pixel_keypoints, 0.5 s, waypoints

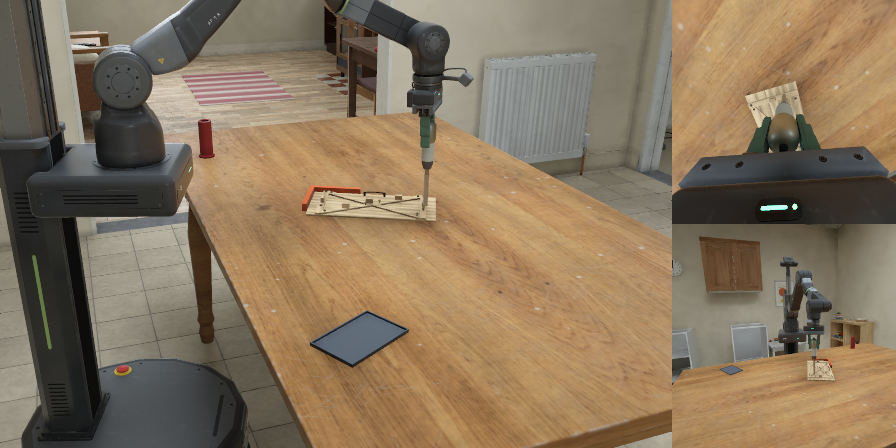R 210 -194 1655, 3 92 39, -32 38 -87, 34. Base. Camera 1420, 0 -92 -39

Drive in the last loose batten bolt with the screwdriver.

R586298505587372496585377513 B500500500
